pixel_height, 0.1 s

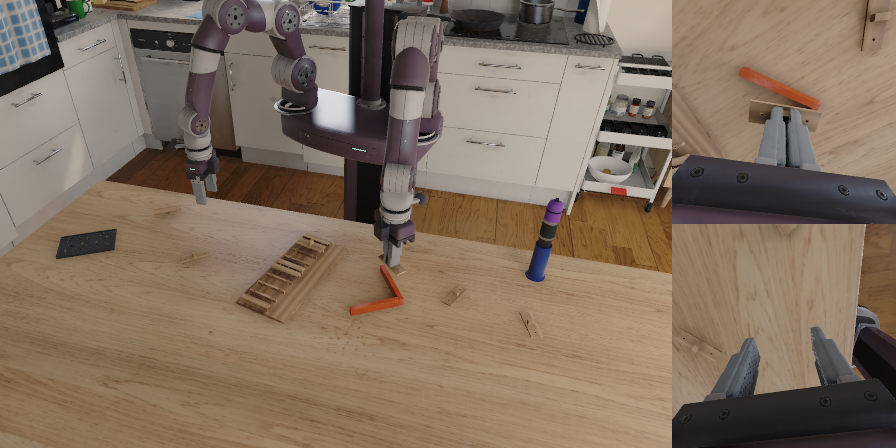R -368 774 1232, -1 100 3, 23 -2 97, 59. L 130 777 943, 0 100 0, 51 0 -86, 7. Base. Camera 876, 0 58 81, 100 0 0

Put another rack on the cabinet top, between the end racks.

R198193096510522506535 L374260096500492500493 B500500500
